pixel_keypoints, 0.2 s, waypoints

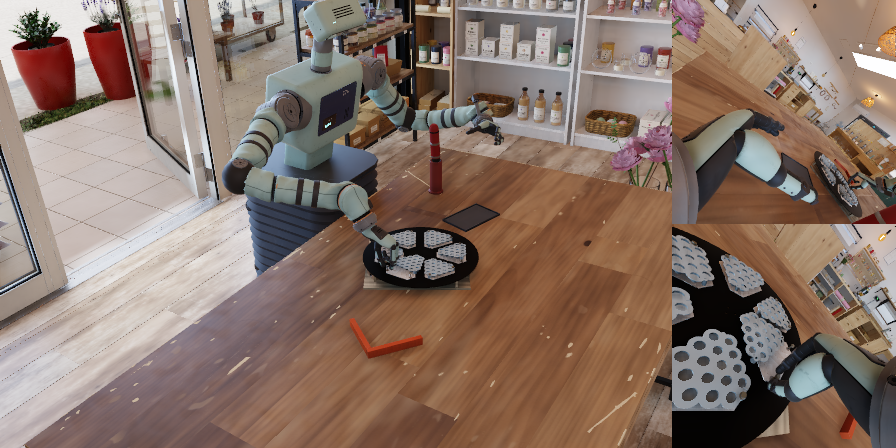R 133 106 1791, 7 88 48, 80 23 -55, 4, tips 13 28 104, 13 52 106, 6 37 60. L 474 -283 2221, -59 45 -67, -81 -32 50, 81, tips 13 10 103, 18 -88 105, 4 -90 106. Base. Camera 1007, -7 -87 -48

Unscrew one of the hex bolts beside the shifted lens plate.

R548499500547558499553560501t501505499i500494499m500500501 L661349500631362500659374500t500499500i500499500m500500500 B500500500
